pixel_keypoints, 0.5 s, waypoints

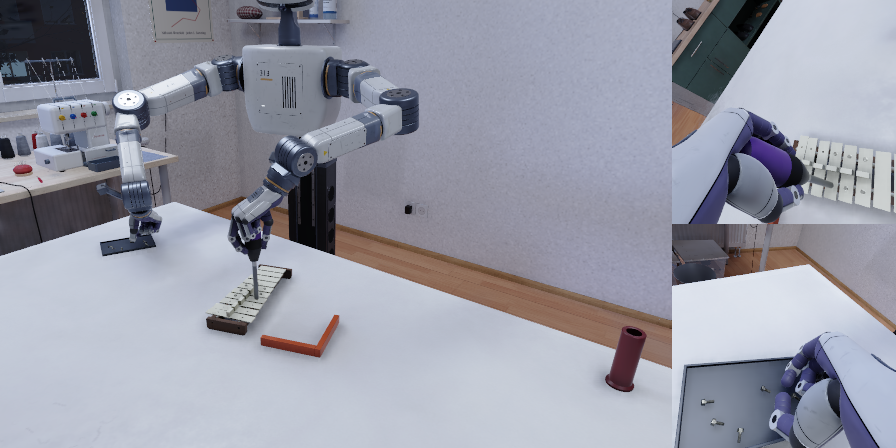R -603 46 1455, -33 86 38, 8 -38 92, 0, tips 17 36 106, 19 58 108, 6 44 74, -10 40 66, -21 39 59. L -185 47 1063, 1 93 37, 92 -15 35, 27, tips 15 -23 124, 23 -65 125, 7 -65 126, -10 -44 56, -22 -42 51. Base. Camera 617, 1 -93 -38

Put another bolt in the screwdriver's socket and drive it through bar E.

R308469500301522503303520498t500500500i499500500m500500500r500499500l501500499 L412454501423530494408531507t503465487i498516494m499513495r500500500l500500501 B500500500
